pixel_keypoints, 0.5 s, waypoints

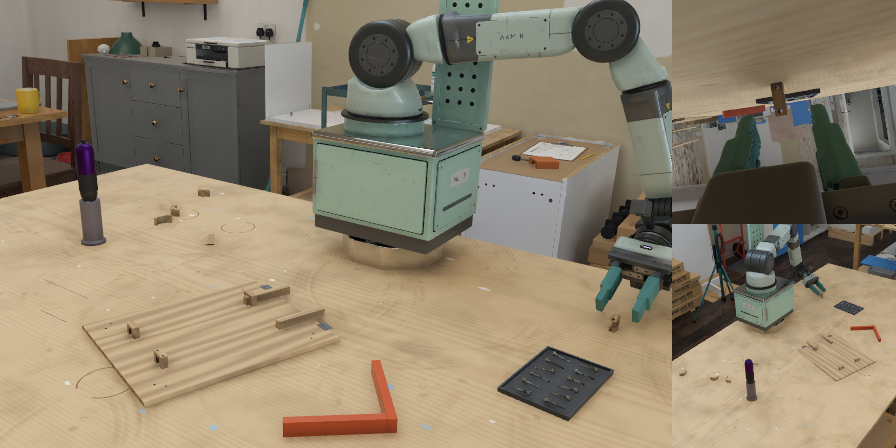R 434 125 1038, -60 65 -48, 75 23 -62, 44. Camera 485, 2 -95 -33

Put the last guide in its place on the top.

R807560506762631503794646511
